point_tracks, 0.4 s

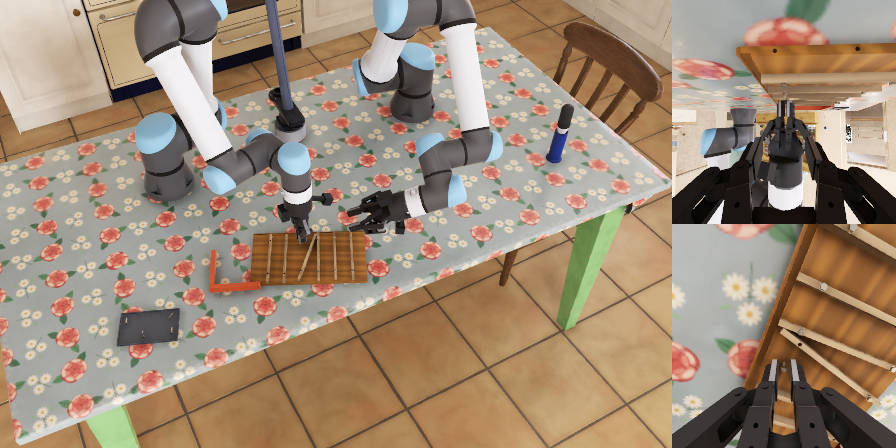R -96 27 1819, 2 69 73, 41 66 -63, 12. L 52 -14 1782, -92 26 28, 0 73 -68, 48. Camera 2151, -1 -68 -73
0: (297.1, 201.6, 1.732)
1: (297.7, 228.9, 1.829)
2: (302.1, 236.6, 1.809)
10: (396.9, 205.8, 1.748)
11: (354.7, 227.2, 1.758)
12: (354.2, 208.9, 1.805)

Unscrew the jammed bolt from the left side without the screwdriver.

0: (297.3, 201.5, 1.732)
1: (301.9, 228.6, 1.830)
2: (297.7, 236.8, 1.809)
10: (396.9, 205.9, 1.748)
11: (354.6, 227.2, 1.758)
12: (354.2, 208.9, 1.805)
